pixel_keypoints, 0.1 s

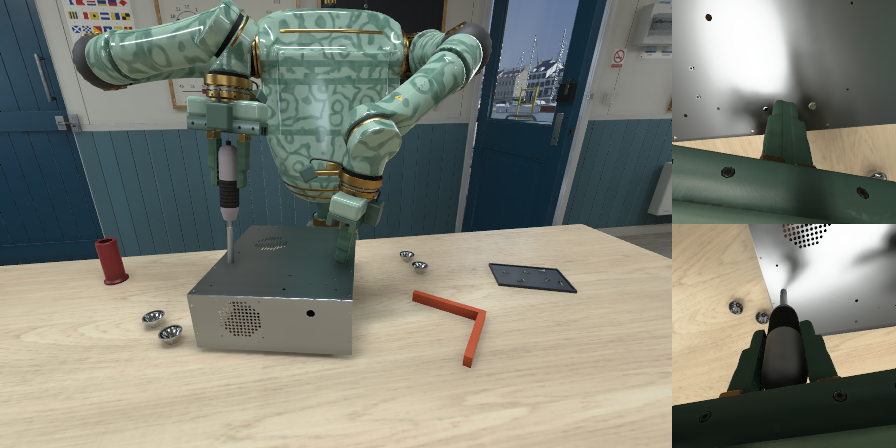R -174 -74 513, -9 96 28, 99 11 -4, 31. L 11 55 552, -19 89 42, 36 -33 87, 0. Base. Camera 364, -1 -94 -35

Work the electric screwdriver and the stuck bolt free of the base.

R395317503381431502405435503 L520454503508543507503552499 B500500500
